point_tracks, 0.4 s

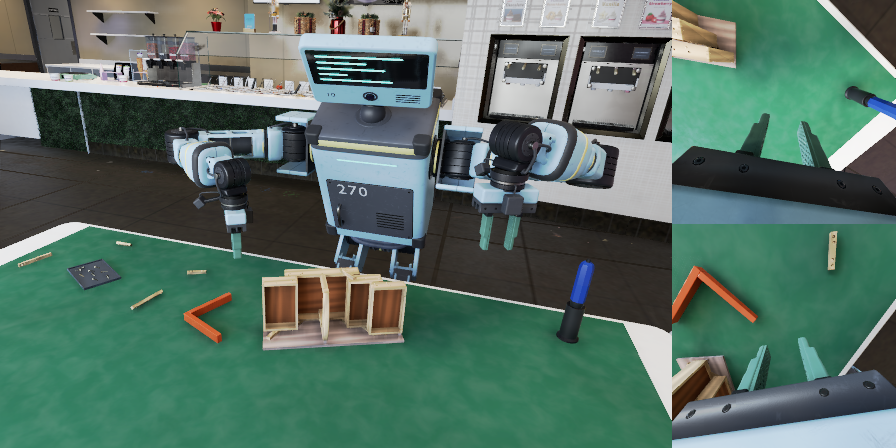R -262 68 1162, -3 93 38, -29 -37 88, 40. L 327 39 898, -3 93 37, 100 0 7, 40. Base. Camera 1386, 3 -93 -38
0: (233.2, 205.8, 1.117)
1: (236.8, 253.5, 1.135)
2: (234.7, 243.9, 1.188)
10: (505.9, 185.5, 0.853)
11: (509.9, 242.0, 0.900)
12: (481.2, 242.0, 0.896)
base: (0.000, 0.000, 0.000)

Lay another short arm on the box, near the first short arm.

0: (207.9, 212.1, 1.166)
1: (210.6, 257.8, 1.185)
2: (211.9, 248.1, 1.239)
10: (506.0, 185.7, 0.853)
11: (509.9, 242.2, 0.900)
12: (481.2, 242.2, 0.896)
